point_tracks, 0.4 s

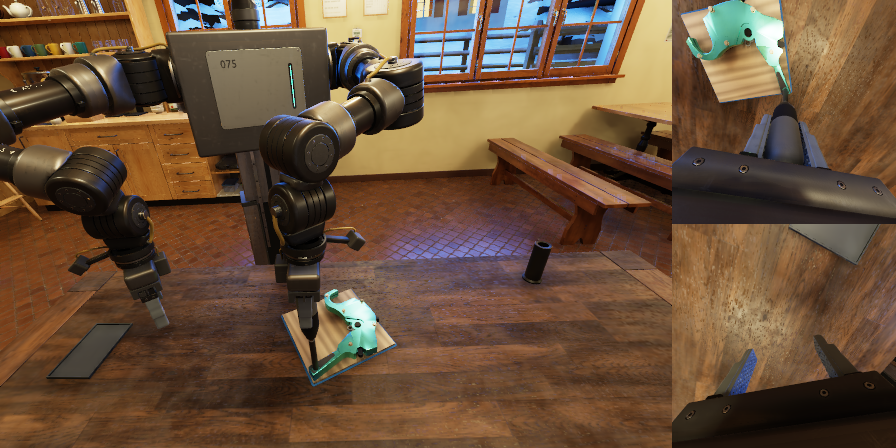R -361 170 611, 5 87 49, -56 -38 74, 80. L -52 152 524, -2 87 49, 8 49 -87, 35. Base. Camera 572, -5 -87 -49
0: (136.0, 258.4, 0.552)
1: (160.9, 321.7, 0.574)
2: (154.7, 292.9, 0.647)
10: (303.0, 253.7, 0.465)
11: (304.8, 322.5, 0.500)
12: (305.2, 299.0, 0.548)
base: (0.000, 0.000, 0.000)

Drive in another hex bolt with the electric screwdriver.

0: (135.9, 259.0, 0.552)
1: (160.9, 322.3, 0.573)
2: (154.7, 293.4, 0.647)
10: (302.8, 255.2, 0.466)
11: (304.4, 316.0, 0.515)
12: (304.6, 307.4, 0.533)
